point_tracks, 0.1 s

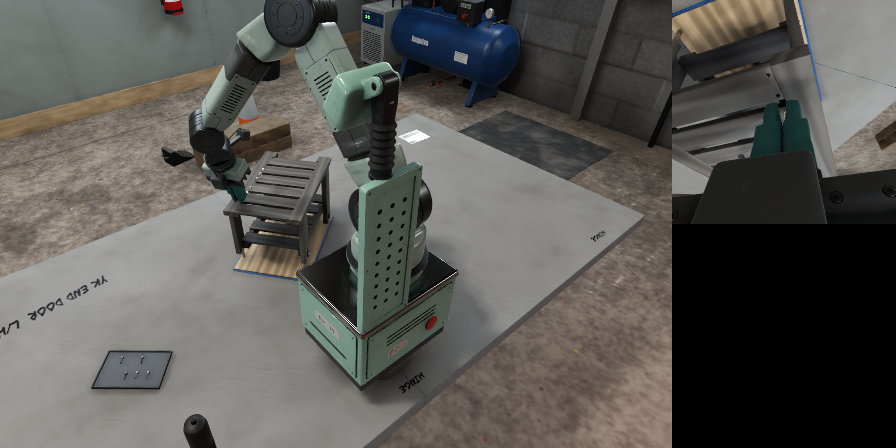R -243 -73 1162, 14 55 82, -94 -20 29, 6. Camera 1644, -2 -79 -61
0: (222.0, 162.3, 1.063)
1: (242.7, 195.0, 1.158)
2: (233.6, 193.1, 1.165)

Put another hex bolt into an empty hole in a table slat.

0: (222.4, 162.0, 1.064)
1: (242.0, 194.4, 1.160)
2: (235.1, 193.0, 1.166)
